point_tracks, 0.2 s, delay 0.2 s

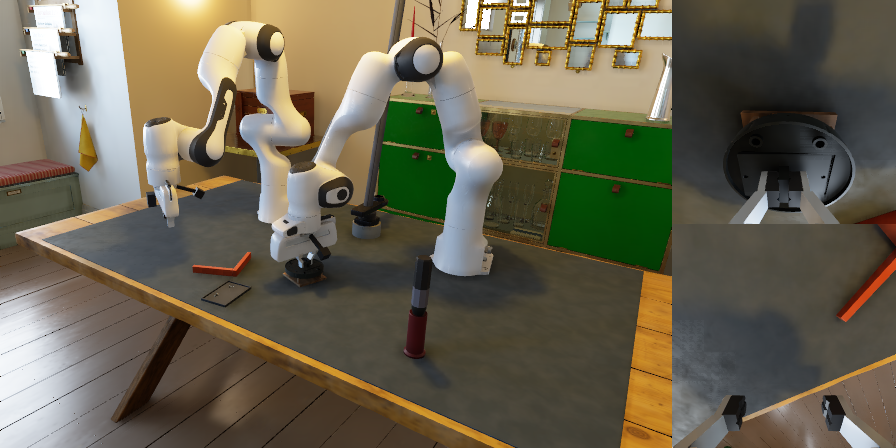R -490 -17 1411, -2 94 35, 45 33 -83, 64. L -87 107 1368, 0 91 42, -81 24 -54, 7. Camera 633, 3 -94 -35
0: (163.3, 177.5, 1.369)
1: (165.3, 212.8, 1.446)
2: (169.8, 221.8, 1.376)
10: (303.5, 222.2, 1.318)
11: (300.5, 262.1, 1.361)
12: (308.4, 259.4, 1.375)

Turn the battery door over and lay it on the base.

0: (163.3, 177.4, 1.369)
1: (165.3, 212.7, 1.447)
2: (169.8, 221.8, 1.377)
10: (302.2, 222.1, 1.321)
11: (300.9, 262.2, 1.361)
12: (306.9, 260.2, 1.372)
